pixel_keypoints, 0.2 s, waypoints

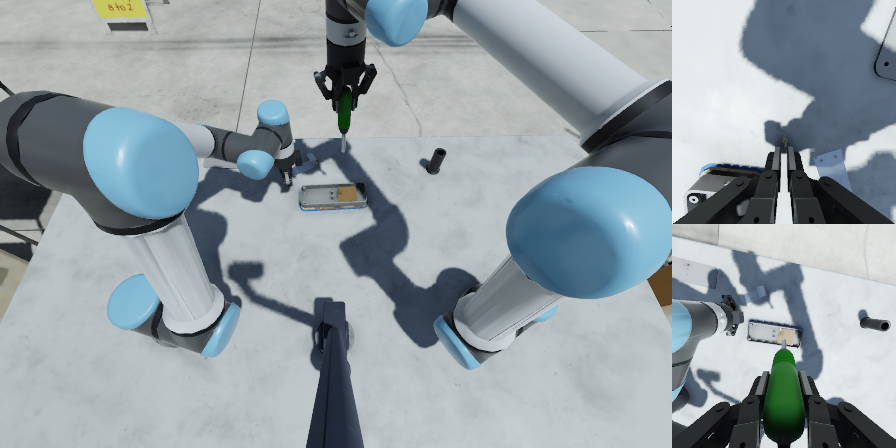R 20 -283 687, 1 46 89, 98 -19 9, 31. L -157 -146 987, 0 46 89, -19 -87 45, 6. Camera 845, 0 -46 -89

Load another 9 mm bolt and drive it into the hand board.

R509239498499317499516313498 L446397502452426504453440499
